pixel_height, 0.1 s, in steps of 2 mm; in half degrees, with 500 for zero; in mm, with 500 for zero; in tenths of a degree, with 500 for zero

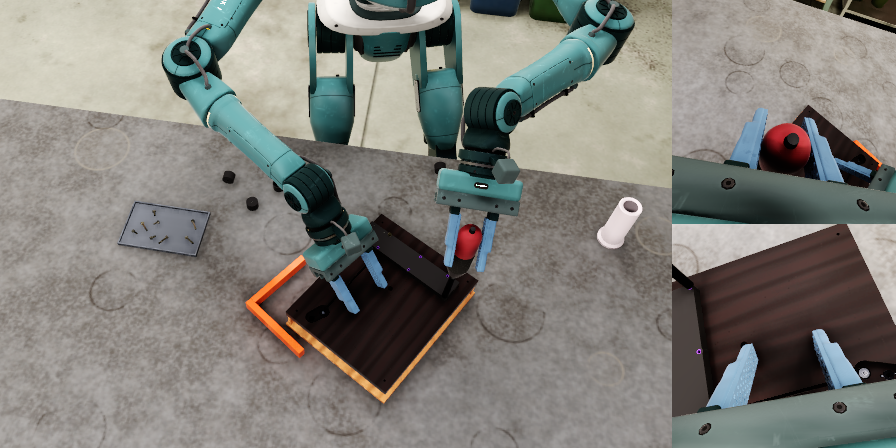R 53 1004 510, 44 78 -45, -71 0 -70, 56. L 184 829 473, -15 64 -75, -99 -4 17, 33. Base. Camera 1830, 0 84 54, 100 0 0

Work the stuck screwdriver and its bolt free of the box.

R363296403503499503501 L469261499502500499477
